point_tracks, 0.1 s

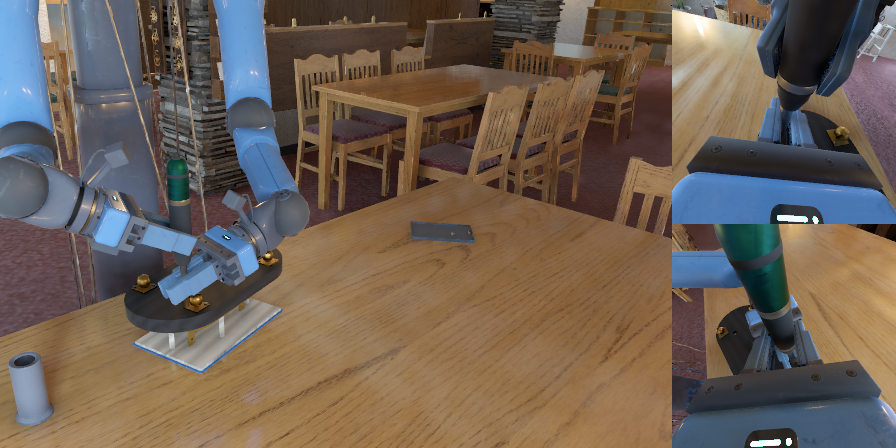R -220 20 867, 77 29 57, 46 37 -81, 30. L -237 96 885, -70 51 -50, -69 -31 65, 14. Base. Camera 573, 3 -92 -38
0: (97.2, 211.7, 0.799)
1: (176.1, 230.7, 0.888)
2: (185.0, 244.3, 0.847)
10: (236.5, 245.3, 0.945)
11: (166.0, 284.3, 0.896)
12: (177.9, 293.2, 0.874)
base: (0.000, 0.000, 0.000)

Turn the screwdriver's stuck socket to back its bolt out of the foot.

0: (101.0, 208.5, 0.801)
1: (180.9, 234.0, 0.878)
2: (184.6, 239.4, 0.862)
10: (236.4, 245.1, 0.947)
11: (168.7, 285.4, 0.891)
12: (176.1, 290.6, 0.879)
